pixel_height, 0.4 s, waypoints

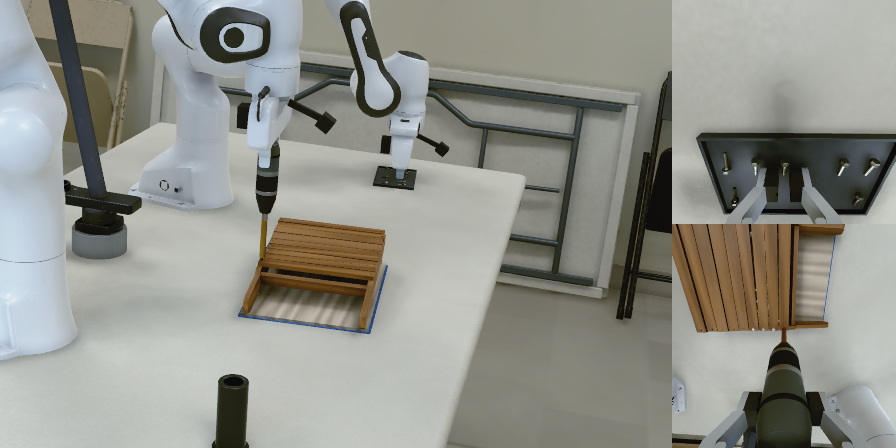R -74 502 1702, 0 100 0, -14 0 -99, 37. L 212 735 2437, 0 100 0, -11 0 -99, 9. Camera 751, 3 34 94, 100 -8 0

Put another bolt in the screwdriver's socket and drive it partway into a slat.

R267155248499501499465 L400171016500500500492
